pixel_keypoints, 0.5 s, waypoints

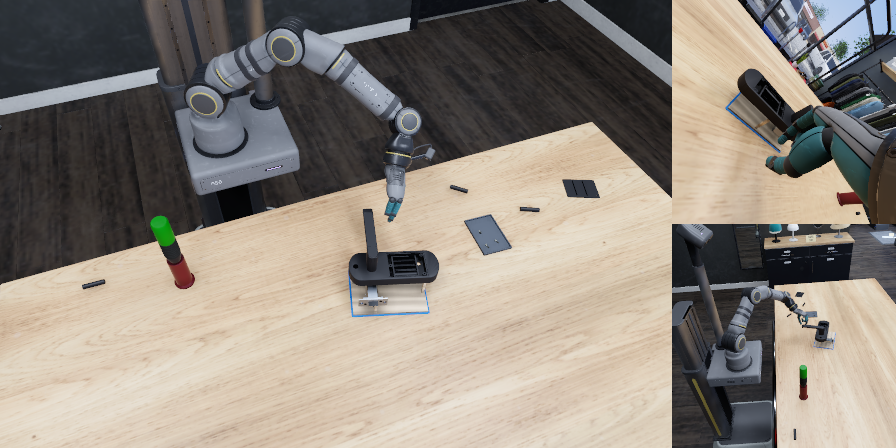R 131 -25 1196, -14 71 69, -13 68 -72, 12, tips 13 22 104, 13 57 105, 6 37 62. Base. Camera 1789, 0 -62 -79

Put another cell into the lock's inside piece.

R551405560546448563543464563t500500500i500500500 B500501500
